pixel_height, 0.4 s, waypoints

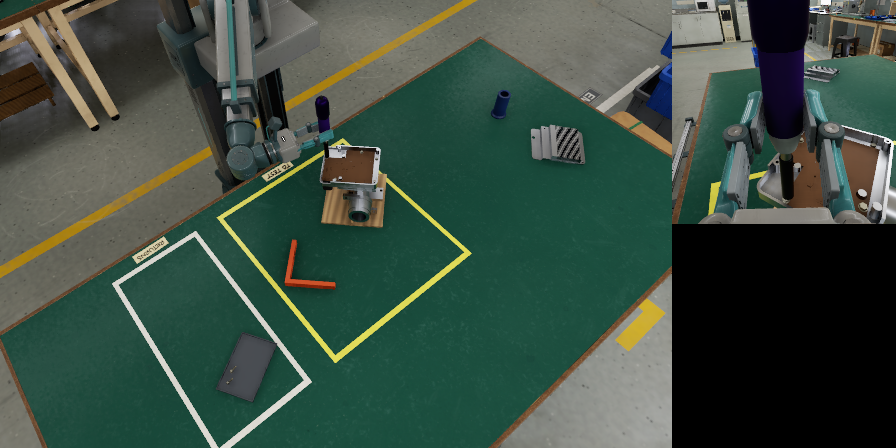R -74 950 911, 91 -7 40, 40 0 -92, 29. Base. Camera 1185, -4 84 55, 100 5 0

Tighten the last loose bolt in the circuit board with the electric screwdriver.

R324129236500500500471 B500500500
